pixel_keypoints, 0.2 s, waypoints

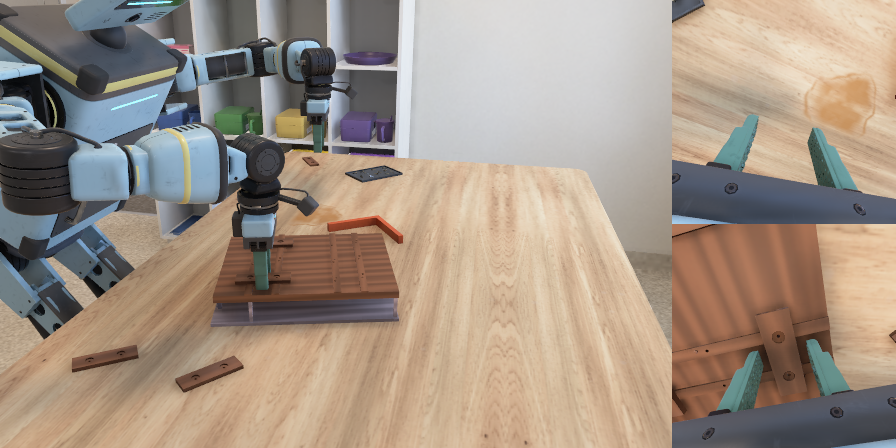R -125 87 994, 1 93 37, 4 37 -93, 48. L -44 -206 1496, 0 93 38, -7 38 -92, 54. Base. Camera 1286, -1 -93 -38

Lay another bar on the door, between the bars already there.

R423473498 L482311500
